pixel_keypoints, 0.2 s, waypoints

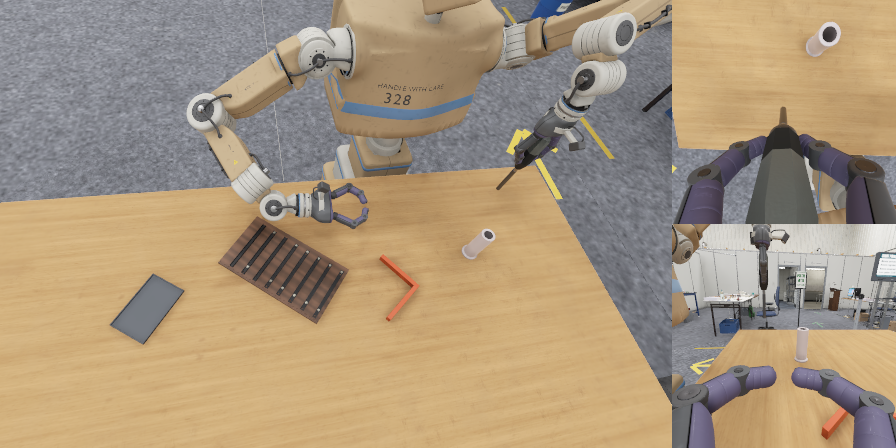R 81 -46 856, 98 0 18, 9 88 -46, 12, tips 0 -15 130, 0 14 131. L 486 -168 865, -12 50 86, -96 16 -23, 22, tips 0 19 145, 0 -20 146. Base. Camera 1637, 12 -49 -86

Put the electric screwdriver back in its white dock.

R484471500530461502532481498t500501500i500500500 L719358484682411488691409484t500478490i500533484
